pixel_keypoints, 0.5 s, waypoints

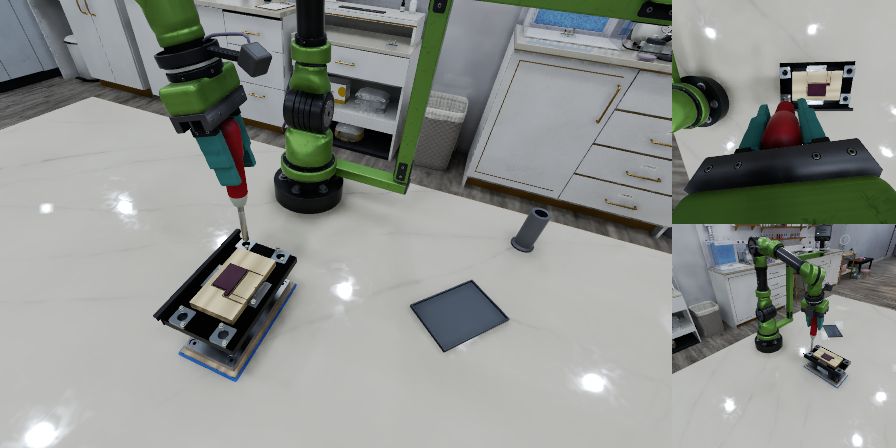R -137 -78 453, 18 76 62, -22 64 -73, 38. Camera 500, 6 -74 -67

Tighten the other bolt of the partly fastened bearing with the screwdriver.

R363285493404414464398425525
